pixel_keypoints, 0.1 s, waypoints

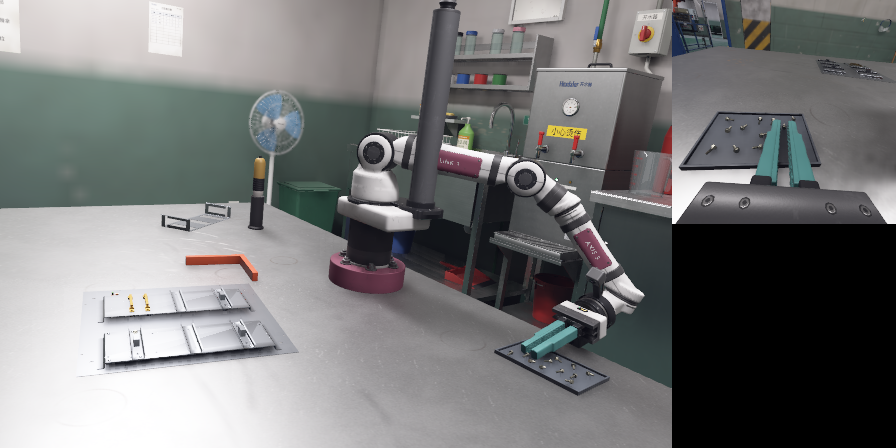R 330 209 863, -85 31 -43, -51 -24 83, 10. Camera 376, 10 -97 -22

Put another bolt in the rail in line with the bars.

R740643499702693497686679502
